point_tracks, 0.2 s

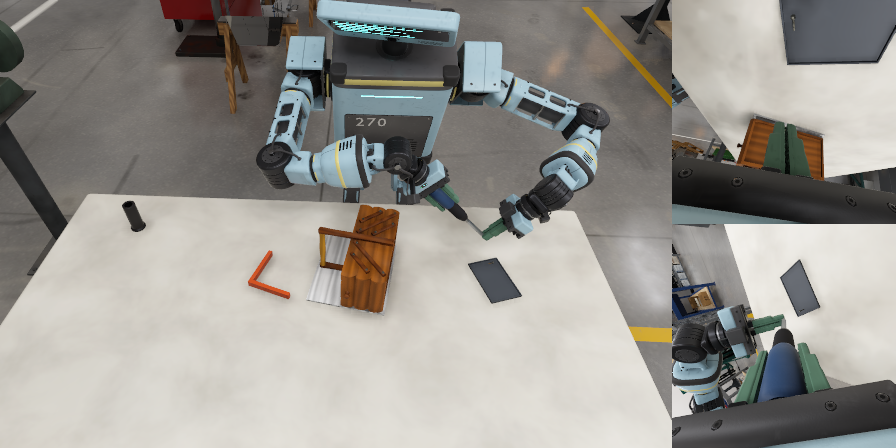R 295 -57 1171, 71 52 48, -71 47 53, 34. L 425 30 1249, -60 53 59, -5 71 -70, 2. Base. Camera 1823, 0 -70 -71
0: (418.8, 175.3, 1.113)
1: (455.5, 196.1, 1.156)
2: (438.3, 206.2, 1.185)
10: (522.5, 210.1, 1.178)
11: (486.8, 236.4, 1.241)
12: (485.4, 230.8, 1.256)
base: (0.000, 0.000, 0.000)

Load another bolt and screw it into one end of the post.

0: (418.8, 175.2, 1.113)
1: (450.2, 199.1, 1.165)
2: (443.6, 203.0, 1.176)
10: (522.5, 210.1, 1.178)
11: (487.3, 238.4, 1.236)
12: (484.9, 228.8, 1.261)
